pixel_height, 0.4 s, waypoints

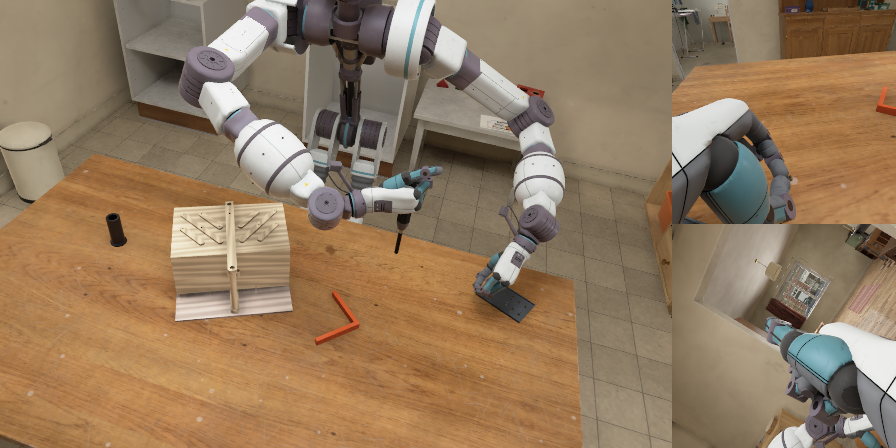R 268 697 1001, 65 -10 75, 75 -7 -66, 0, tips 86 116 98, 32 53 85, 7 45 71. L 491 1084 1009, -50 86 5, 22 7 97, 0, tips 25 -50 133, 28 -66 135, 9 -55 82. Base. Camera 1150, 6 65 75, 100 -8 0

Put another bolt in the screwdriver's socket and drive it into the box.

R425172454499500501500t498501501i500501496m500504497 L459282100505497534500t500496498i501503498m500499498
